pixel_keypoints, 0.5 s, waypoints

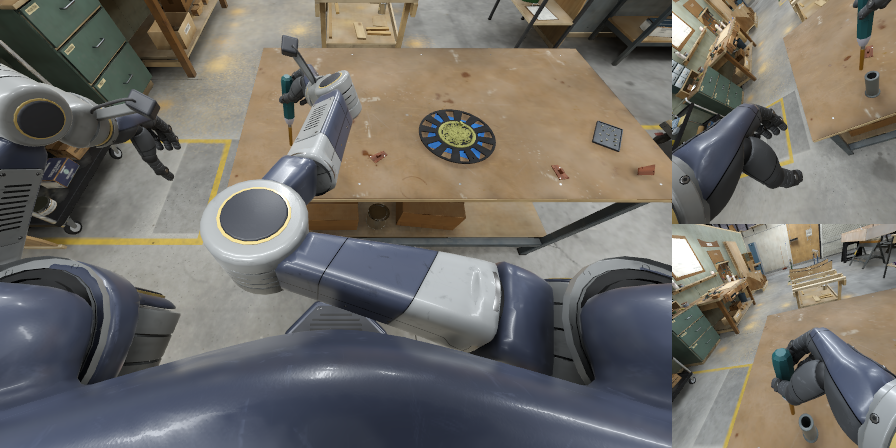R -125 -327 563, -74 1 67, 29 -90 34, 17, tips 16 30 124, 22 60 125, 4 64 124, -13 59 121, -27 58 109. L -342 -135 461, 0 44 90, 20 88 -43, 66, tips 15 -6 125, 21 -87 126, 4 -88 125, -12 -88 122, -28 -90 109. Base. Head 0 64. Camera 1438, 0 -44 -90

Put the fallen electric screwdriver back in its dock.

R483272499448310503451301494t503536484i498483493m501484492r500497499l500500500 L284322500332428497337378502t500499500i500500500m500500500r500500500l500500500 B500500500 E499500
